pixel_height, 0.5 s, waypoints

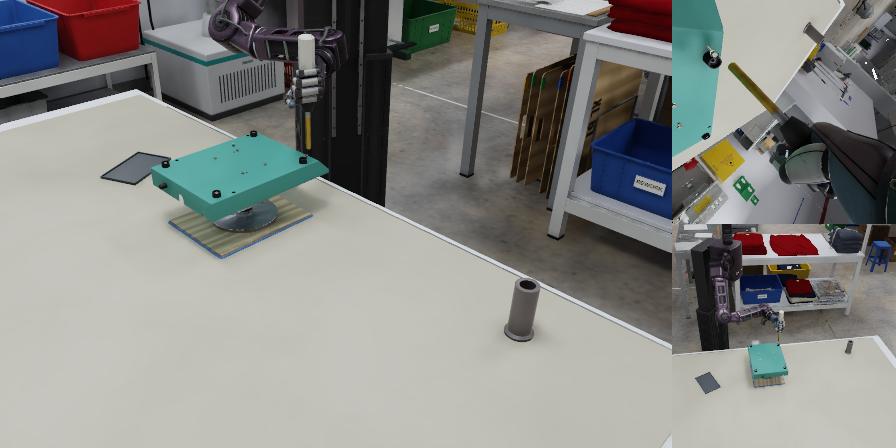R -97 427 1175, -82 5 -57, 57 17 -80, 0, tips 29 54 86, 17 32 56, 4 30 57, -8 27 53, -18 26 50. Base. Camera 705, 0 51 86, 100 -1 0

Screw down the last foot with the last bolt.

R279098266501527501500t500502499i500506490m500510494r499511493l500509489 B500500500
